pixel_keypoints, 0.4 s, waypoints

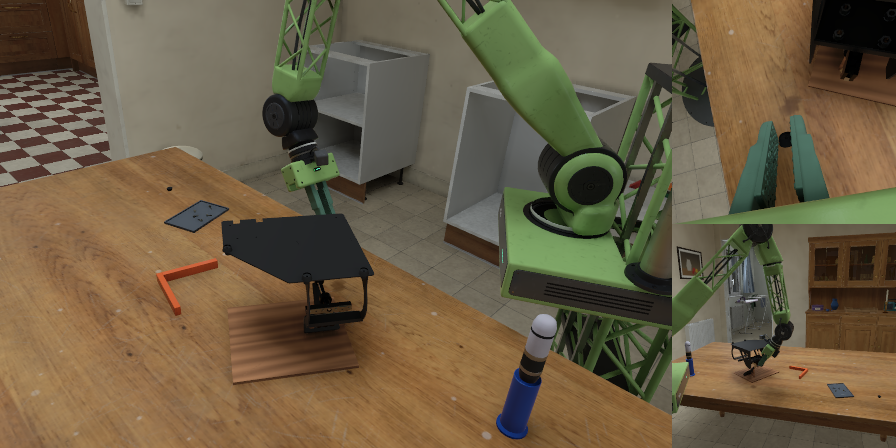R -15 -3 1054, 33 94 4, -75 29 -60, 14. Base. Camera 643, 5 -87 -48

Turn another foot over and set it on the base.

R469406492501472446490476448
